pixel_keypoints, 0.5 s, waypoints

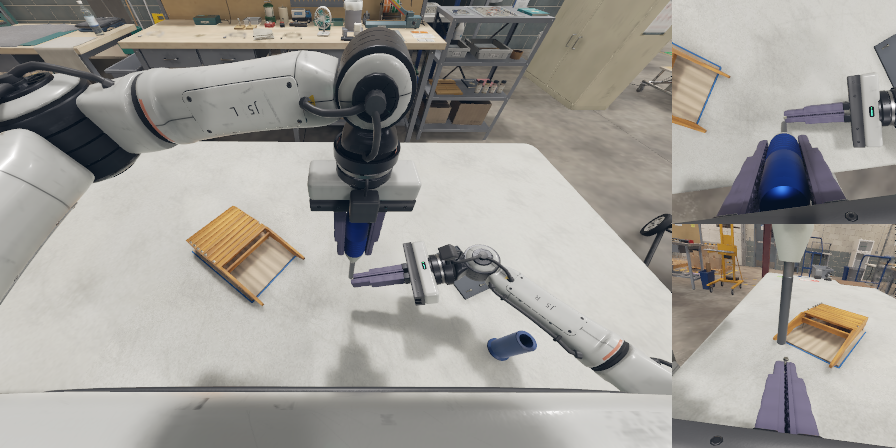R 49 132 525, -94 20 27, 2 -77 64, 2. L 32 39 392, 0 61 79, 100 0 -1, 37. Base. Head 0 52. Camera 610, 0 -62 -79

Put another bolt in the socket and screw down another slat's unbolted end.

R571571501519587503519578494 L523462508522533506511532506 B500500500 E500501
